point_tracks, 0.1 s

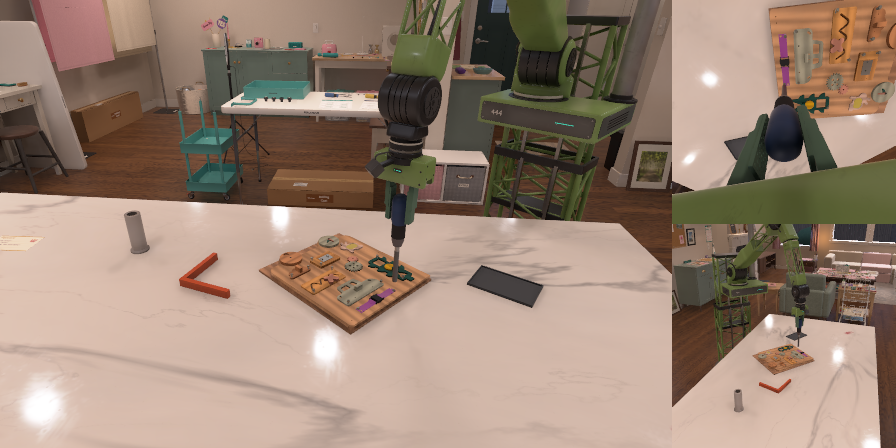R 129 -8 892, -2 90 44, -80 -27 53, 34. Base. Camera 593, 0 -89 -45
0: (403.1, 162.9, 0.839)
1: (409.9, 222.7, 0.878)
2: (386.8, 215.7, 0.906)
base: (0.000, 0.000, 0.000)

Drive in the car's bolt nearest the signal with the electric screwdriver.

0: (403.2, 161.5, 0.838)
1: (407.8, 220.7, 0.879)
2: (389.0, 215.0, 0.902)
